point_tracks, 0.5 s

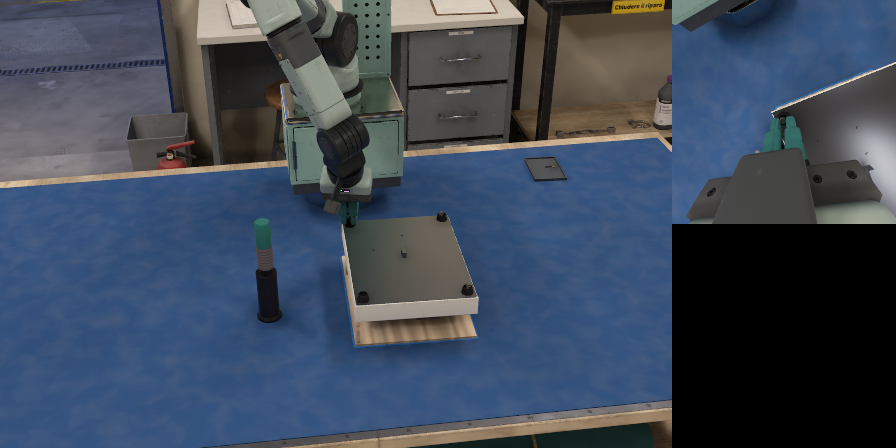R 26 -17 1764, 6 61 79, 99 5 -12, 9. Camera 1024, -3 -85 -52
0: (345.0, 175.2, 1.669)
1: (341.1, 214.2, 1.765)
2: (355.3, 214.9, 1.762)

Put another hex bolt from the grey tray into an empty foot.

0: (344.8, 178.1, 1.671)
1: (341.2, 217.0, 1.767)
2: (354.8, 217.7, 1.764)
